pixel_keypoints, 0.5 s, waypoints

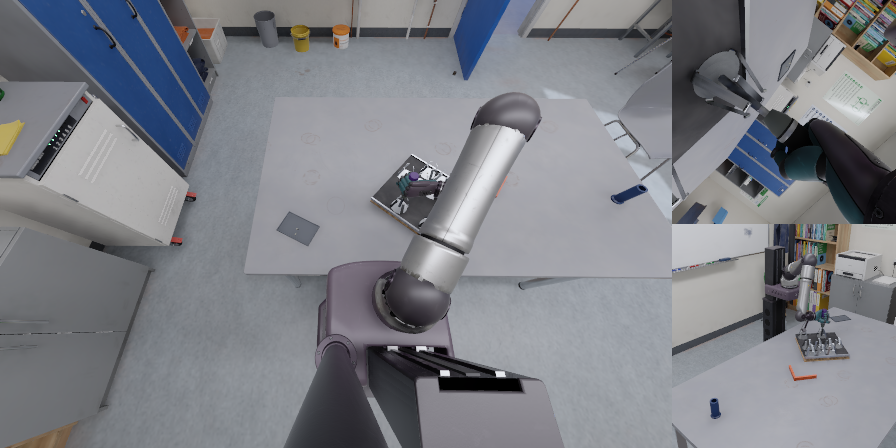R 235 -179 823, -47 -74 47, -86 50 -8, 0, tips 35 64 102, 20 38 67, 6 36 67, -9 32 63, -22 31 60. Base. Camera 838, 0 -41 -91

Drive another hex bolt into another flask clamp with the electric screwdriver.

R584460504565425503560429503t499502499i500506488m500508494r498511497l500510486 B500500500
